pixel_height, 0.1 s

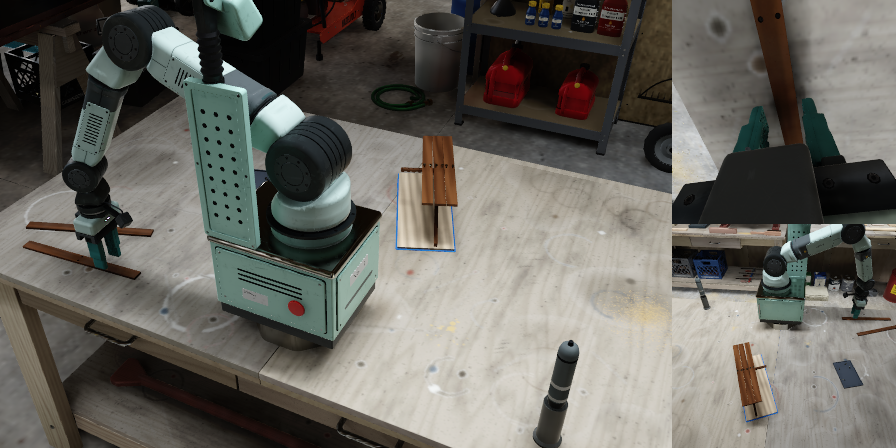R -512 965 1233, 0 100 0, 38 0 93, 37. Camera 1003, -1 58 81, 100 1 0

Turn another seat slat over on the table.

R123264028500500500500
